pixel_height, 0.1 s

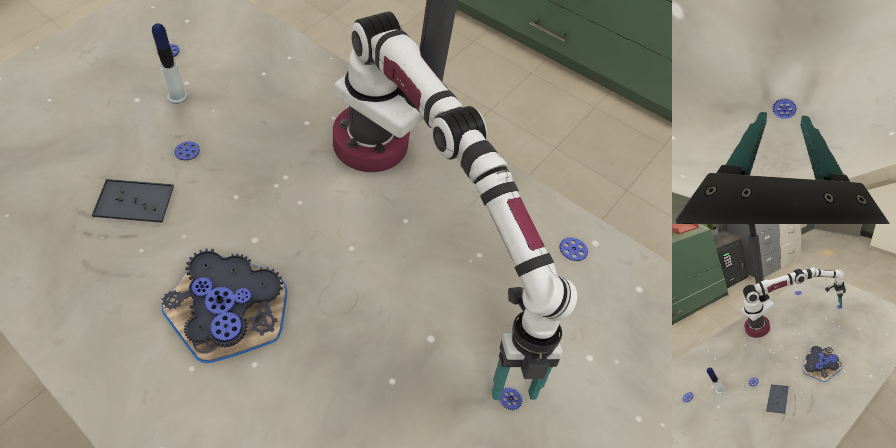R 300 988 342, 1 97 -22, 100 -1 1, 50. Camera 1024, 0 82 57, 100 0 0

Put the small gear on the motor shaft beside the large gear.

R514392034
